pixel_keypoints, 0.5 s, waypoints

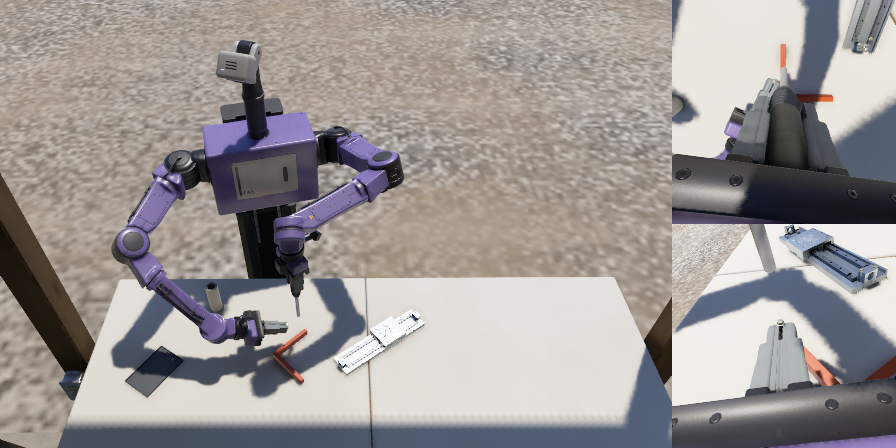R -161 316 1704, 90 6 42, 26 71 -66, 2. L -116 167 1576, 2 72 70, 55 58 -60, 29. Base. Camera 1486, -2 -72 -70

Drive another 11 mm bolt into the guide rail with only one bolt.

R416652506454646501454651504 L449546500454592505450585494
